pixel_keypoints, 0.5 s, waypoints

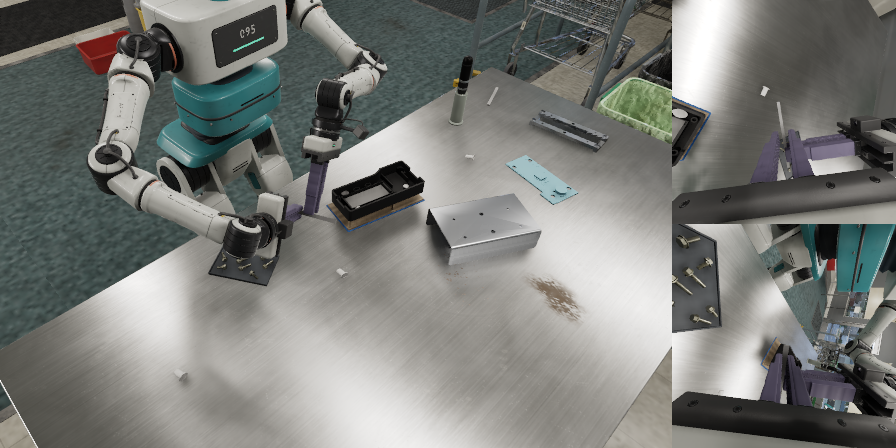R -93 -28 1223, 31 -21 93, 18 -94 -28, 8. L -56 -37 1219, -19 94 27, -31 20 -93, 17. Base. Camera 1745, 1 -71 -70

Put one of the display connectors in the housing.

R437497500458487499460474501 L484401502473478508475476495 B500500500
